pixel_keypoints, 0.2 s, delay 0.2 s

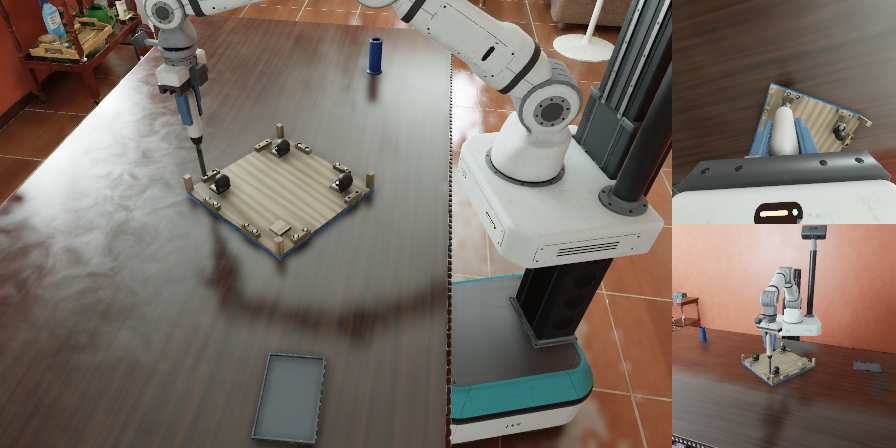R -298 -227 1091, 0 73 68, 30 -65 70, 30. Base. Camera 776, 0 -73 -68

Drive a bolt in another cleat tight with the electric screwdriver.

R346270462356358474359350456 B500500500
